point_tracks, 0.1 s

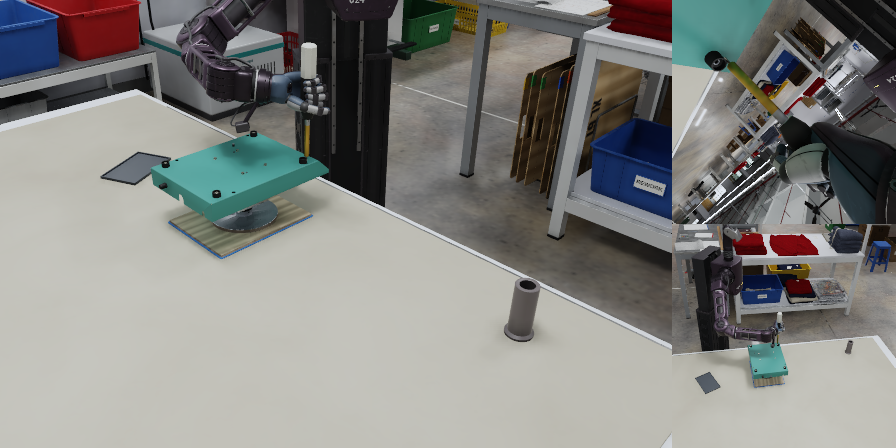R -13 -222 1239, 83 34 -45, 54 -28 79, 0, tips 29 54 86, 17 32 57, 5 30 57, -8 27 53, -18 26 51. Base. Camera 705, 1 -86 -51
0: (277.7, 88.5, 1.293)
1: (325.3, 105.1, 1.231)
2: (331.2, 103.6, 1.247)
3: (0.029, 0.054, 0.086)
4: (0.017, 0.032, 0.057)
5: (0.005, 0.030, 0.057)
6: (-0.008, 0.027, 0.053)
7: (-0.018, 0.026, 0.051)
base: (0.000, 0.000, 0.000)

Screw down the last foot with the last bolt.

0: (277.9, 88.2, 1.293)
1: (325.5, 104.6, 1.232)
2: (331.4, 103.1, 1.247)
3: (0.029, 0.056, 0.085)
4: (0.017, 0.039, 0.048)
5: (0.004, 0.040, 0.050)
6: (-0.009, 0.038, 0.046)
7: (-0.018, 0.035, 0.039)
